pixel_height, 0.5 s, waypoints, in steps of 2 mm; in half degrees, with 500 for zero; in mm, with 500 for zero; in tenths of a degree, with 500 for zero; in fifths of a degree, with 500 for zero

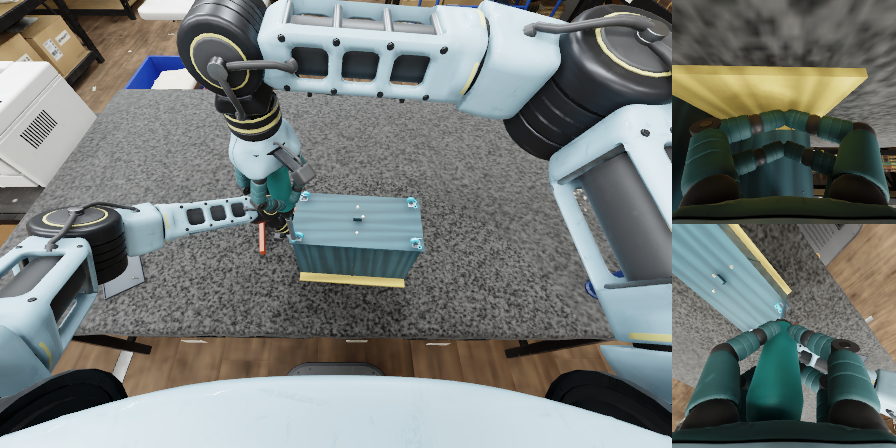R -90 333 263, 0 100 5, -71 3 -70, 5, tips 22 -11 128, 19 11 128, -19 4 126, -19 -8 127. L -19 659 339, 67 74 -5, 7 0 100, 0, tips 19 6 108, 19 -5 107, -19 -6 108, -19 6 108. Base. Head 0 58. Camera 1436, 0 85 53, 100 0 0

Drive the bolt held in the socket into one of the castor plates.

R277192552500500500495t496519490i500469479m500476483r500527482 L328244388t500498499i500504498m500504497r500497497 B500500500
